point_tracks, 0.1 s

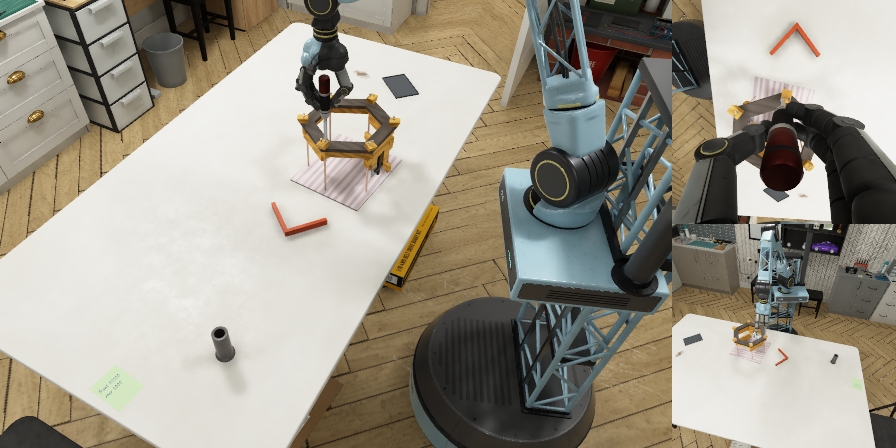R -27 -335 1411, -1 68 73, -91 -30 27, 17, tips 0 -24 175, 30 10 176, 0 16 177, -30 95 176. Base. Camera 1154, 0 -68 -73
0: (324.5, 56.5, 1.324)
1: (331.1, 99.1, 1.406)
2: (318.6, 95.9, 1.416)
3: (0.000, -0.024, 0.175)
4: (0.030, 0.010, 0.176)
5: (0.000, 0.016, 0.177)
6: (-0.030, 0.095, 0.176)
base: (0.000, 0.000, 0.000)

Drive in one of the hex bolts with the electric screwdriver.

0: (324.6, 56.7, 1.324)
1: (328.6, 98.7, 1.409)
2: (321.0, 96.7, 1.415)
3: (0.000, -0.004, 0.167)
4: (0.030, 0.001, 0.172)
5: (0.000, -0.007, 0.166)
